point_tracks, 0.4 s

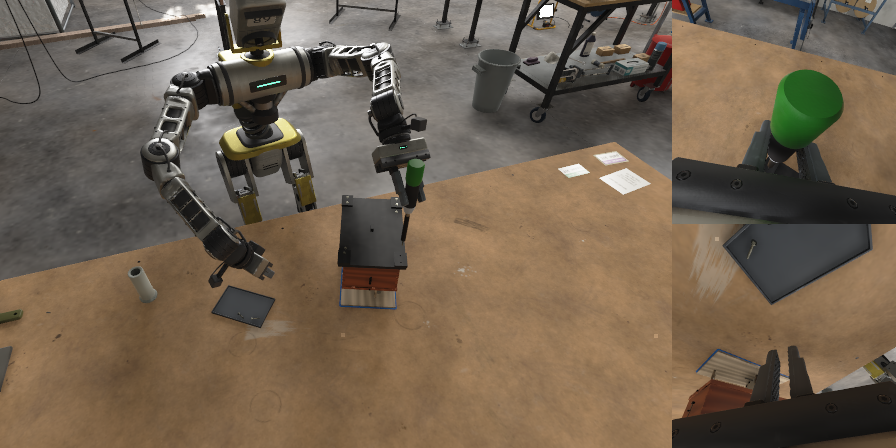R -183 127 1077, 34 40 85, -79 -38 49, 12. L 163 -55 868, 25 96 -10, -95 22 -22, 29. Base. Camera 960, 0 -71 -71
0: (241.7, 255.8, 0.975)
1: (270.1, 273.5, 1.069)
2: (261.7, 268.3, 1.084)
10: (396.7, 144.2, 0.880)
11: (401.1, 199.7, 0.863)
12: (421.9, 194.9, 0.874)
base: (0.000, 0.000, 0.000)

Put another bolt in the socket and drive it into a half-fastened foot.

0: (237.5, 259.1, 0.972)
1: (258.2, 284.9, 1.061)
2: (254.7, 275.4, 1.080)
10: (396.5, 143.8, 0.880)
11: (407.2, 197.8, 0.865)
12: (415.7, 195.8, 0.870)
